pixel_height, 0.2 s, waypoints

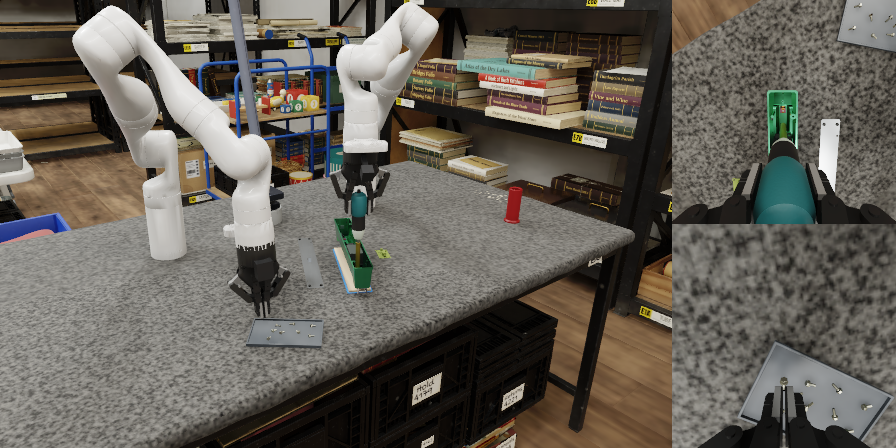R -145 570 981, 5 100 0, 91 -5 42, 2. L 55 422 1176, 0 100 1, -99 0 -14, 37. Camera 628, 0 37 93, 100 -1 0

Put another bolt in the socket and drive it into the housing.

R263292064527520501498 L358206201499500500490
